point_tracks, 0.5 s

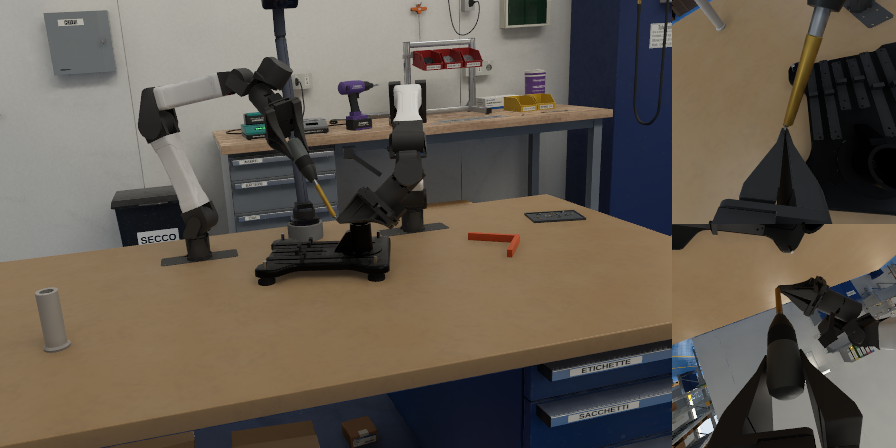R -85 -162 1426, 51 64 -57, 86 -39 34, 37. L 12 -13 1377, -68 73 9, 27 13 95, 1. Camera 1251, -6 -96 -26
0: (273.5, 123.4, 1.495)
1: (286.4, 156.5, 1.416)
2: (308.5, 147.7, 1.436)
10: (377.8, 177.3, 1.366)
11: (341.8, 218.0, 1.388)
12: (339.3, 216.6, 1.367)

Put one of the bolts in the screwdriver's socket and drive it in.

0: (273.5, 123.4, 1.495)
1: (288.3, 155.8, 1.418)
2: (306.6, 148.5, 1.434)
10: (377.4, 177.6, 1.368)
11: (341.3, 218.2, 1.389)
12: (338.9, 217.0, 1.370)
